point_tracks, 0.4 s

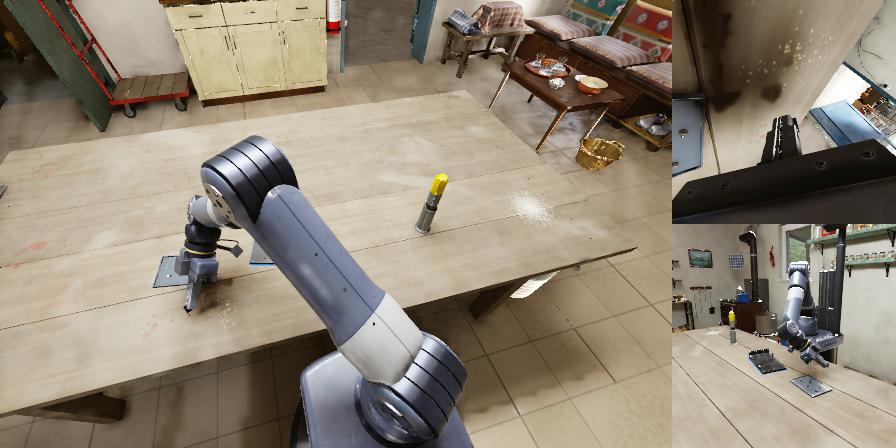R -346 188 674, -22 97 12, 72 25 -65, 1. Base. Camera 689, 0 -62 -78
0: (198.5, 253.8, 0.659)
1: (188.6, 299.9, 0.681)
2: (192.0, 303.6, 0.667)
base: (0.000, 0.000, 0.000)

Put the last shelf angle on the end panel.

0: (215.0, 250.0, 0.670)
1: (199.2, 293.4, 0.691)
2: (198.1, 297.3, 0.672)
